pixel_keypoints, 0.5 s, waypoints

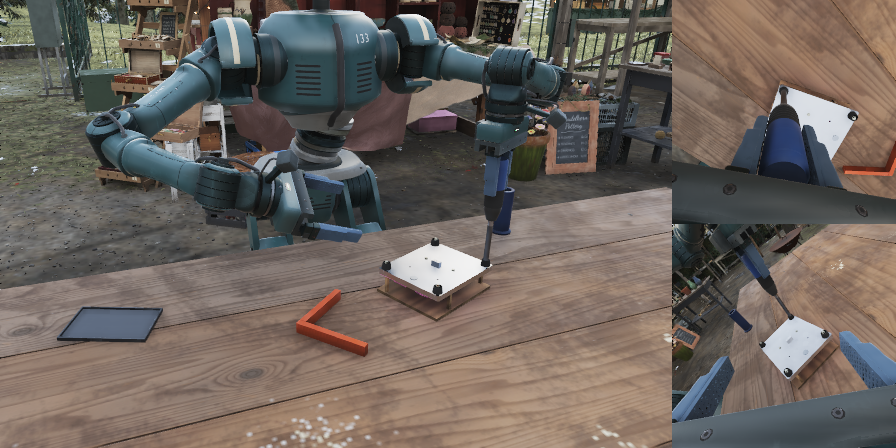R 13 -23 904, 89 15 42, 22 67 -71, 110. L 288 -69 1003, 0 91 41, -65 31 -70, 34. Base. Camera 557, 0 -91 -41

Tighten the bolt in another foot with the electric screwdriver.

R438460500498441500516520500 L668335495657436507661431484
